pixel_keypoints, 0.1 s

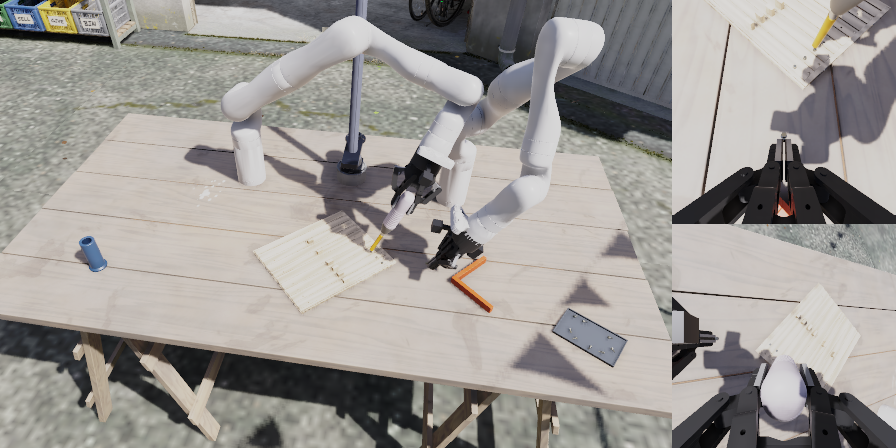R 174 -54 1256, -42 83 37, -90 -42 -10, 35. L 264 100 1301, -53 56 64, 16 -67 72, 2. Camera 1017, 0 -73 -68

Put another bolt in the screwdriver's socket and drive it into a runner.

R590401495574468494559457496 L623520510590551506590557511
